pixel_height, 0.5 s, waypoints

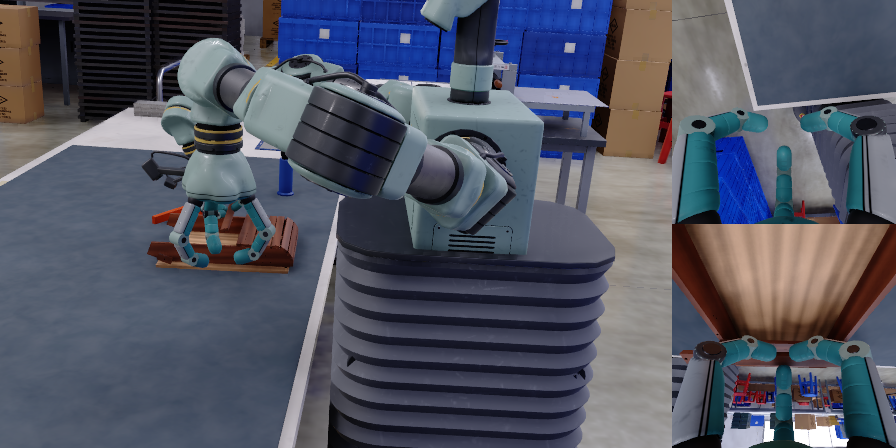R -215 560 1644, 43 90 -1, 44 -20 87, 19, tips 0 -18 131, 14 7 131, -16 9 133. L -134 382 931, 1 100 0, -33 1 94, 40, tips 0 28 133, 24 -14 133, -24 -14 133. Base. Camera 652, 2 33 94, 100 -5 0

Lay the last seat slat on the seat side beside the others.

R231227051499502502486t500500500i497500499m504498497 L218259269501500500501t500500500i500500500m500500500 B500500500
